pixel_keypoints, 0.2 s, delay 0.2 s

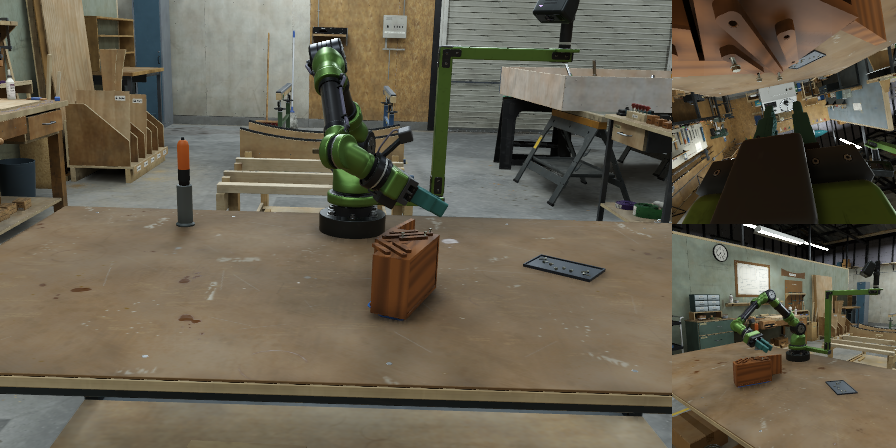R 189 -36 1284, 84 43 33, -20 -31 93, 26. Camera 473, 3 -96 -26

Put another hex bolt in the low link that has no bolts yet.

R600385538634462541627450540
